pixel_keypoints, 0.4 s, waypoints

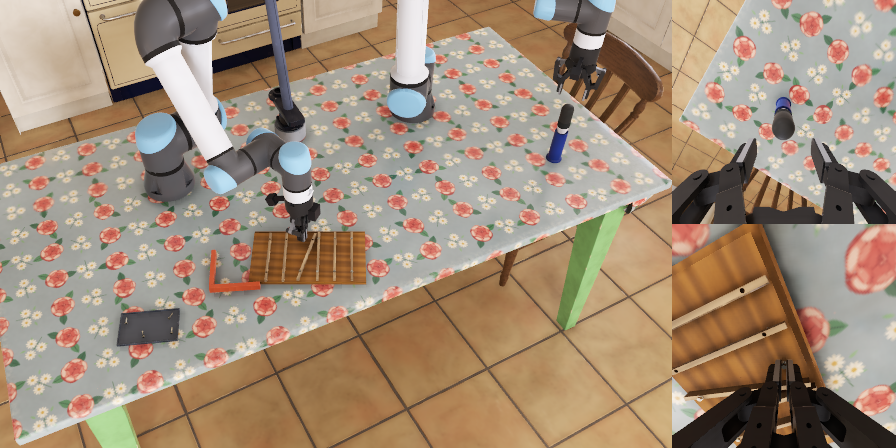R -93 25 1818, 2 68 73, 41 -67 61, 5. L 673 -379 1885, -1 71 70, -89 -32 32, 61. Camera 2151, -1 -68 -73

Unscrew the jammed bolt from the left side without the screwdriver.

R462466500462519499468506502 L746243500720294500749305500
